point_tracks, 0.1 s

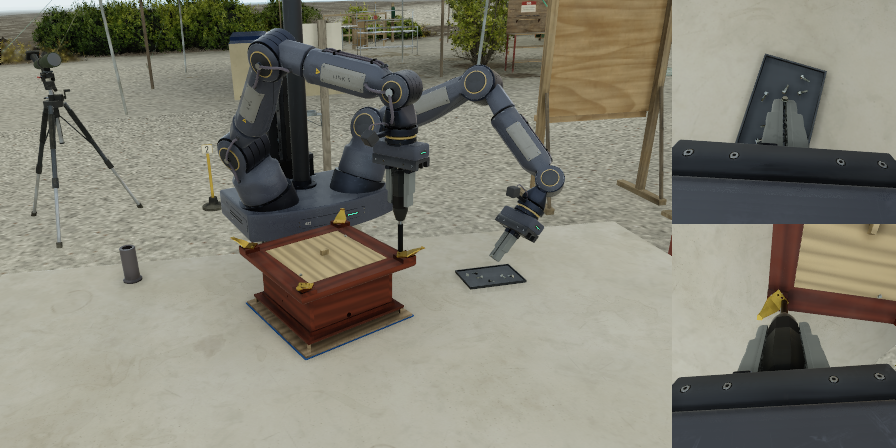R 134 -53 1159, 4 93 37, -72 -23 66, 31. L 400 78 1390, -57 82 6, -39 -33 86, 2. Base. Camera 659, -3 -93 -37
0: (399.5, 140.8, 1.115)
1: (409.3, 200.1, 1.142)
2: (389.6, 195.1, 1.176)
10: (523.9, 214.7, 1.383)
11: (492.7, 252.5, 1.400)
12: (498.3, 255.8, 1.381)
base: (0.000, 0.000, 0.000)

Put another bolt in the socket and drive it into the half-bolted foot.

0: (399.6, 143.0, 1.117)
1: (407.3, 201.6, 1.147)
2: (391.5, 197.6, 1.174)
10: (523.9, 214.7, 1.383)
11: (492.7, 252.5, 1.400)
12: (498.4, 255.9, 1.381)
